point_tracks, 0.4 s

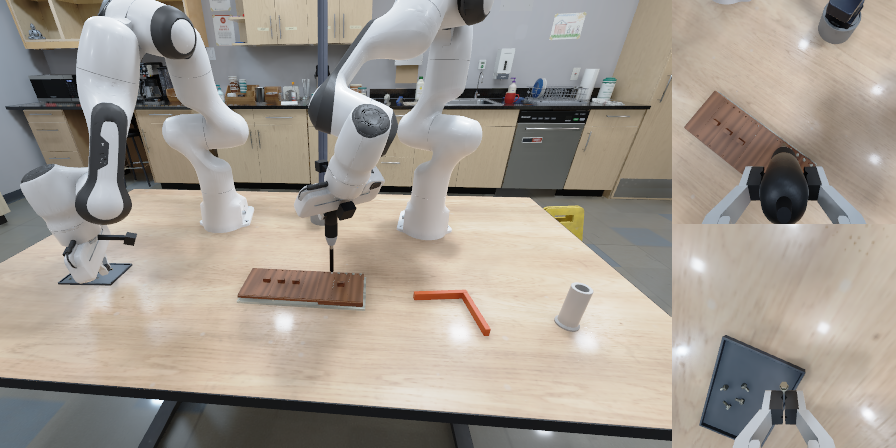R -619 118 840, 9 81 57, 35 51 -78, 2. L -11 -28 766, -26 54 80, 87 -24 44, 33. Camera 532, -1 -89 -46
0: (78.1, 231.2, 0.772)
1: (104.2, 264.6, 0.849)
2: (102.3, 269.6, 0.832)
10: (344.1, 179.3, 0.670)
11: (339.7, 209.1, 0.778)
12: (320.7, 213.9, 0.755)

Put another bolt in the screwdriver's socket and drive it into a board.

0: (97.9, 239.1, 0.731)
1: (130.8, 269.2, 0.816)
2: (129.7, 274.6, 0.801)
10: (344.3, 179.2, 0.670)
11: (334.2, 210.5, 0.771)
12: (326.5, 212.4, 0.761)
